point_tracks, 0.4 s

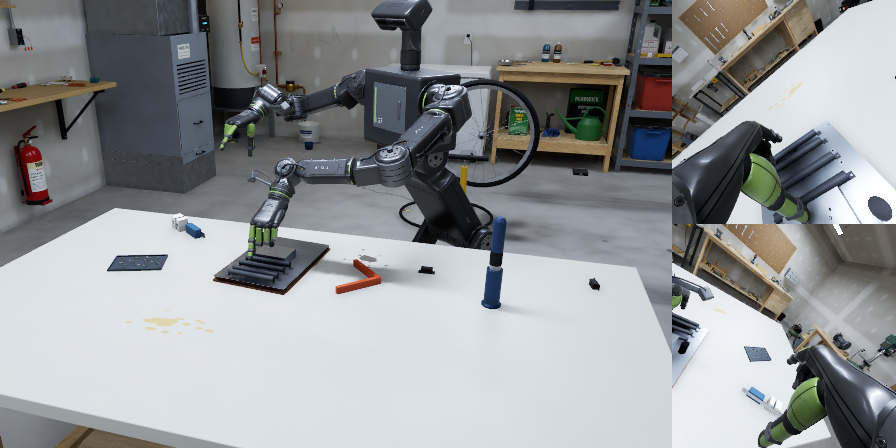R -315 -234 1874, -23 97 10, -63 -7 -77, 72, tips 15 -12 123, 15 106 123, 6 43 75, -10 40 66, -21 39 59. L -202 67 1590, -9 95 30, 39 -24 89, 69, tips 15 12 123, 16 -102 125, 6 -43 75, -10 -40 66, -22 -39 60. Base. Camera 1476, 0 -93 -36
0: (243.6, 111.9, 1.862)
1: (246.3, 151.6, 1.909)
2: (224.3, 146.8, 1.838)
3: (0.015, -0.012, 0.123)
4: (0.015, 0.106, 0.123)
5: (0.006, 0.043, 0.075)
6: (-0.010, 0.040, 0.066)
7: (-0.021, 0.039, 0.059)
10: (262.2, 205.1, 1.554)
11: (268.2, 243.3, 1.629)
12: (251.4, 252.7, 1.550)
13: (0.015, 0.012, 0.123)
14: (0.016, -0.102, 0.125)
15: (0.006, -0.043, 0.075)
16: (-0.010, -0.040, 0.066)
17: (-0.022, -0.039, 0.060)
base: (0.000, 0.000, 0.000)

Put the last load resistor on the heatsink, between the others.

0: (243.6, 111.9, 1.862)
1: (246.3, 151.6, 1.909)
2: (224.2, 146.8, 1.838)
5: (0.006, 0.043, 0.074)
10: (262.2, 202.5, 1.551)
11: (270.5, 241.2, 1.625)
12: (249.5, 249.7, 1.551)
13: (0.015, 0.012, 0.124)
14: (0.016, -0.106, 0.123)
